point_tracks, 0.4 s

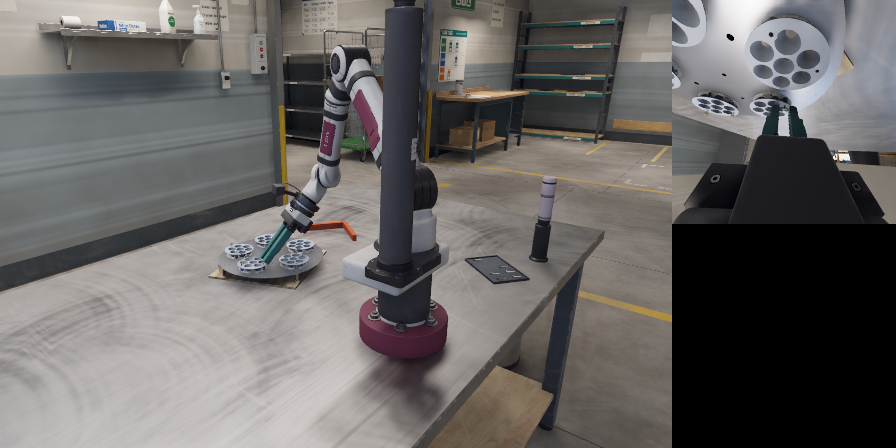R -167 80 1149, -59 81 5, 36 32 -87, 13. Camera 510, -1 -94 -33
0: (295.0, 215.9, 1.143)
1: (264.4, 253.3, 1.164)
2: (267.6, 258.5, 1.135)

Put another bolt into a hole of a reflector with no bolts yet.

0: (300.5, 206.0, 1.140)
1: (270.4, 243.6, 1.164)
2: (273.7, 248.9, 1.136)
